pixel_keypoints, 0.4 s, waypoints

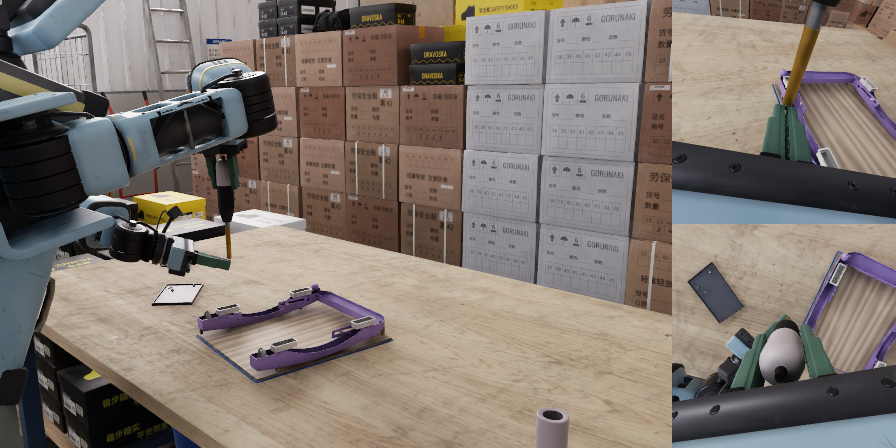R -238 -89 1389, 9 91 41, 94 5 -33, 35. L -246 88 1422, 93 24 28, 23 20 -95, 2. Base. Camera 514, -2 -98 -22

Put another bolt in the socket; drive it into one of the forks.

R381356500386436495394437504 L335532498389558502388555497 B500500500
